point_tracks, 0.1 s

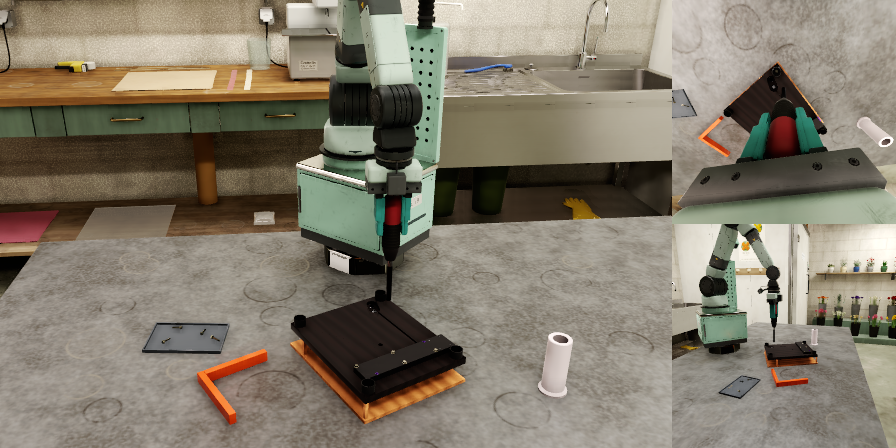R 102 5 1188, 0 92 40, 100 -2 6, 34. Camera 712, 0 -92 -40
0: (392.7, 163.2, 1.141)
1: (375.9, 226.0, 1.187)
2: (405.0, 225.3, 1.190)

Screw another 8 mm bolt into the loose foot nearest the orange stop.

0: (395.2, 170.0, 1.095)
1: (387.1, 234.9, 1.142)
2: (398.4, 234.6, 1.143)
